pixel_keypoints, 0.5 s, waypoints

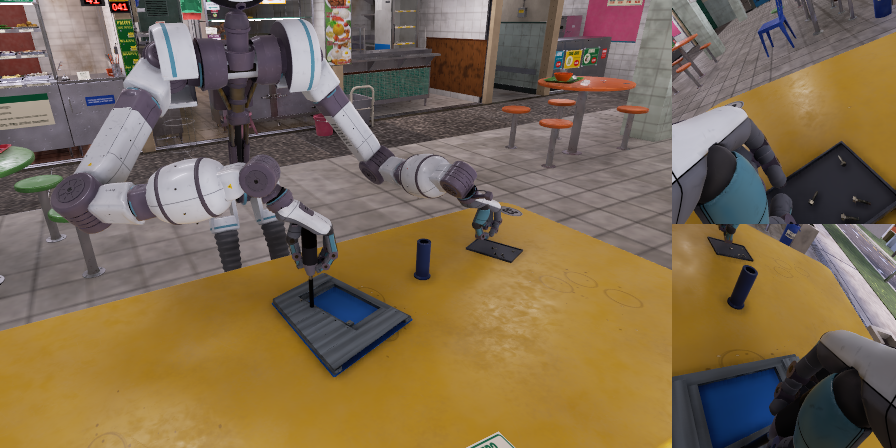R -59 94 1129, -3 92 40, 100 6 -5, 23, tips 20 30 152, 34 71 153, 8 77 154. L 486 43 1475, 12 93 34, -74 31 -59, 0, tips 24 -43 133, 27 -73 135, 9 -54 93. Base. Camera 1458, -3 -91 -42

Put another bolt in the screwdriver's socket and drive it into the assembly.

R476485497469552498481553498t504531491i497488495m499484493 L649466500647521498652517502t500500500i500500500m500500499 B500500500
